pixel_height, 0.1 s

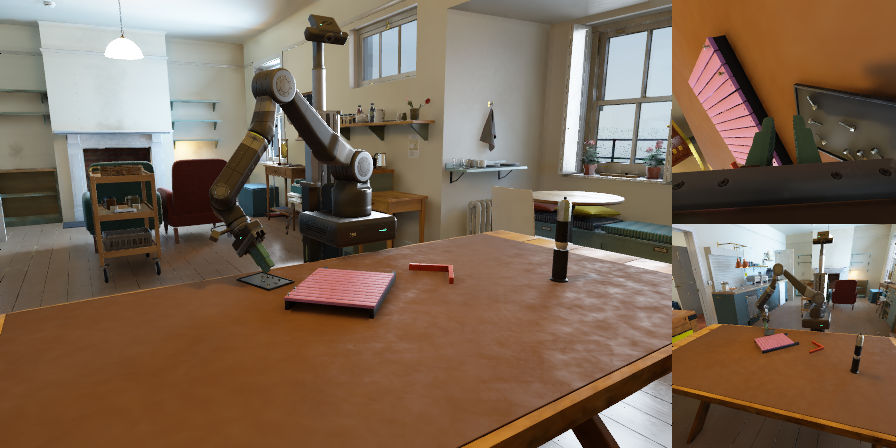R -196 353 1247, 58 74 -35, -52 67 54, 19. Base. Camera 415, 0 19 98, 100 1 0

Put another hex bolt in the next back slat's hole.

R264264059515528485500 B500500500
